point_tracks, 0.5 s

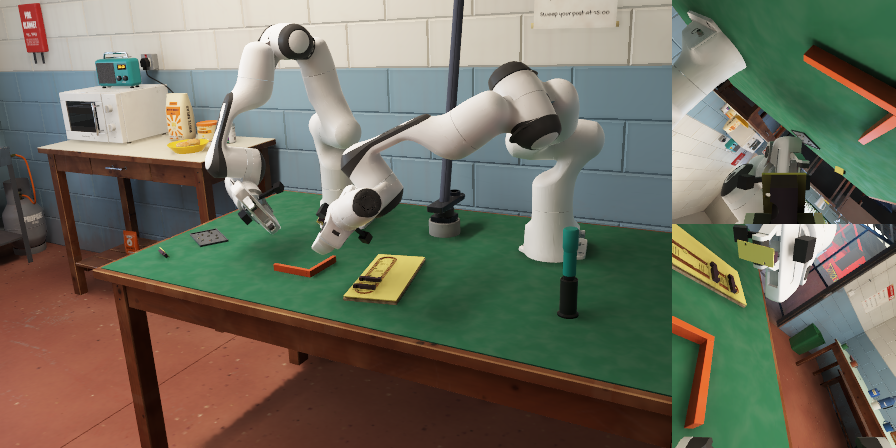R -217 -20 2022, 40 44 -81, -52 -62 -59, 80. L -19 -2 1884, -33 17 93, -46 83 -31, 12. Camera 729, -7 -95 -30
0: (249.0, 199.4, 2.119)
1: (270.9, 226.7, 2.052)
2: (250.9, 205.4, 1.993)
10: (343.0, 214.3, 1.772)
11: (325.3, 227.1, 1.879)
12: (330.8, 217.2, 1.889)

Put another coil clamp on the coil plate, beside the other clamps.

0: (227.8, 192.3, 2.124)
1: (245.0, 228.6, 2.090)
2: (232.5, 209.9, 2.011)
10: (351.4, 207.0, 1.782)
11: (339.6, 233.2, 1.876)
12: (342.4, 227.7, 1.887)
